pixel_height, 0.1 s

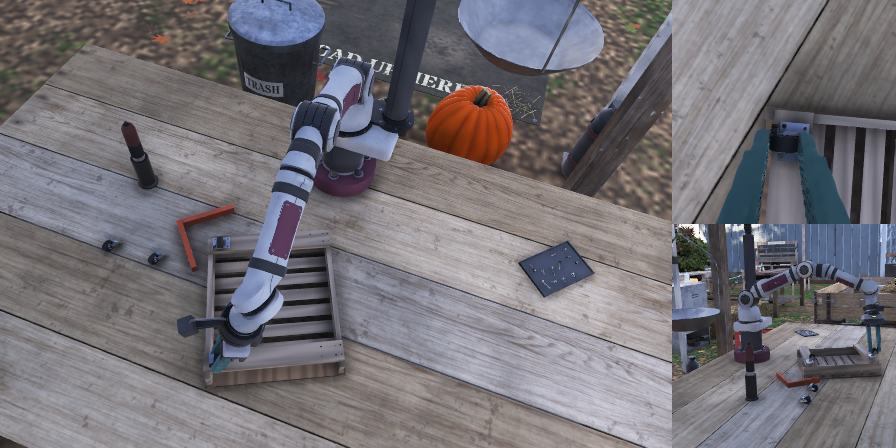R -148 882 297, -34 94 -3, -11 -1 99, 23. Camera 986, 6 83 56, 100 -7 0

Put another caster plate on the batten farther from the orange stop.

R217357104500500500478
